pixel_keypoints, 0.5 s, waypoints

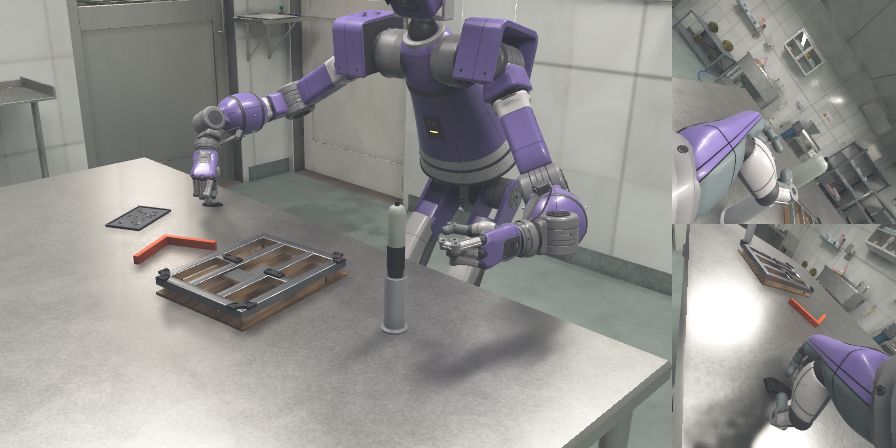R -329 -55 1924, 1 94 35, -6 35 -93, 16, tips 17 25 107, 17 69 107, 7 43 74, -10 40 66. L 170 20 1222, -96 -10 27, 28 -34 90, 16, tips 17 -25 107, 17 -69 108, 6 -43 74, -10 -40 66. Base. Camera 636, -1 -94 -35

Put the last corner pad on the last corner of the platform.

R372409503t500500500m500500499r500500500 L673527500602509502598523498i500500500m500500500r500500500
